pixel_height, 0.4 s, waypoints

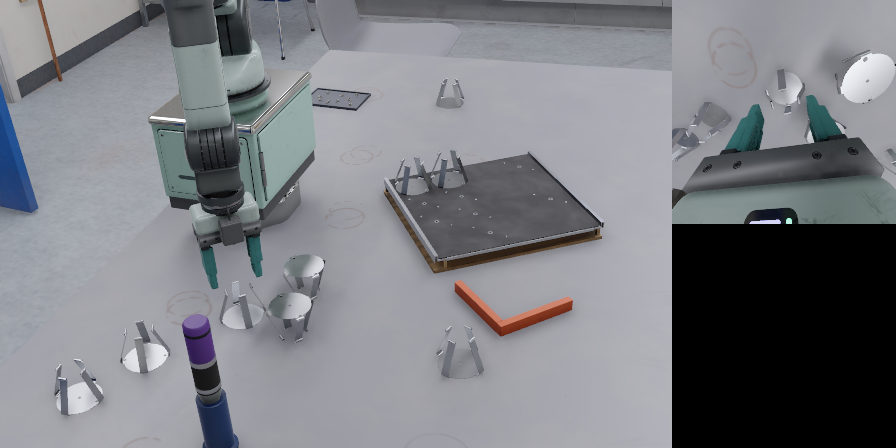R -212 725 1051, 0 100 0, 94 0 35, 60. Camera 812, -4 52 85, 100 7 0

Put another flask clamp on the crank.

R237286059
